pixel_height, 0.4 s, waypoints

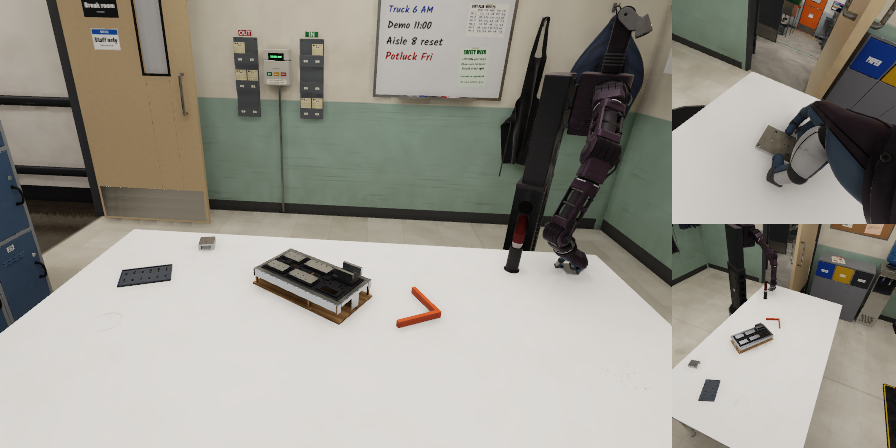R 793 671 1182, 6 92 38, 99 0 -13, 19, tips 14 17 91, 14 61 91, 5 38 53, -8 35 48, -18 35 43. Base. Camera 671, 1 41 91, 100 -2 0

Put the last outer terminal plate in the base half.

R568265011500500500485t501516495i502485494m500500501r500501499l500500500 B500500500
